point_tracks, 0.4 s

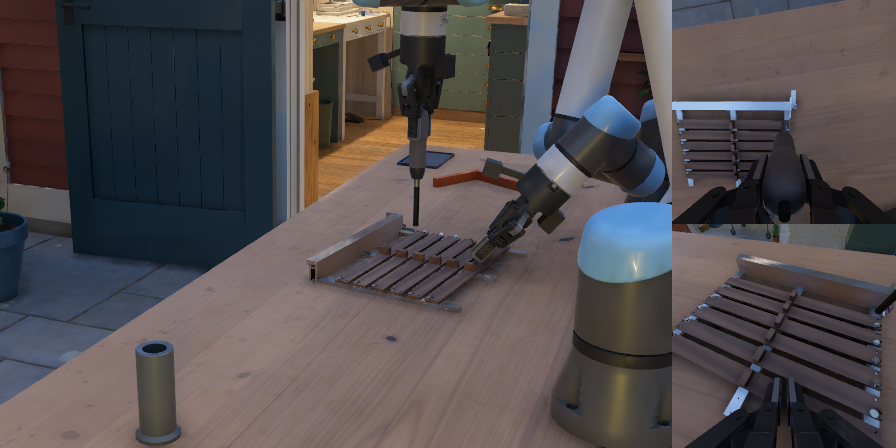R 239 36 1504, -65 70 28, 11 -28 95, 6. L 141 -169 1601, -1 96 29, 50 -24 83, 34. Camera 513, 1 -96 -29
0: (539.5, 191.8, 1.469)
1: (485.8, 248.1, 1.491)
2: (485.1, 243.1, 1.516)
10: (421.4, 51.6, 1.567)
11: (425.2, 120.8, 1.624)
12: (411.8, 125.8, 1.579)

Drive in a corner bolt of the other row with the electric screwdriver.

0: (538.4, 194.9, 1.472)
1: (485.4, 251.7, 1.492)
2: (484.7, 246.3, 1.519)
10: (422.3, 55.7, 1.570)
11: (425.0, 125.2, 1.622)
12: (414.1, 129.3, 1.586)
